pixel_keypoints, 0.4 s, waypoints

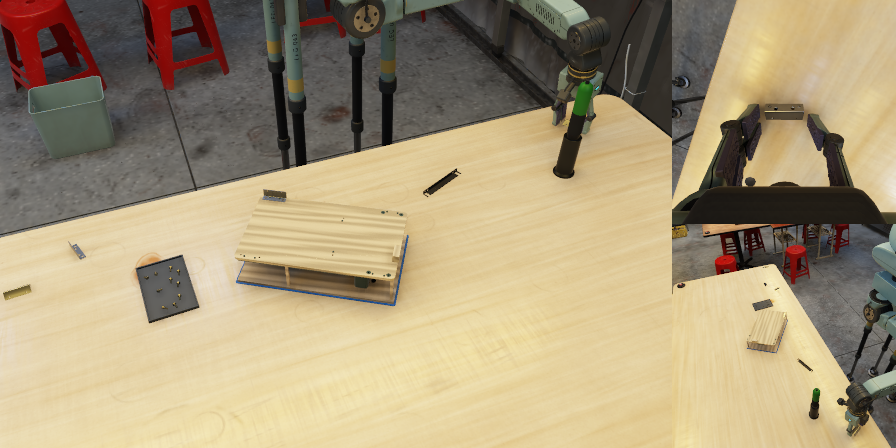R 585 -254 1614, 13 64 75, 72 46 -52, 61. Base. Camera 1713, -3 -73 -68

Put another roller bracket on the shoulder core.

R741287500723339497746353503
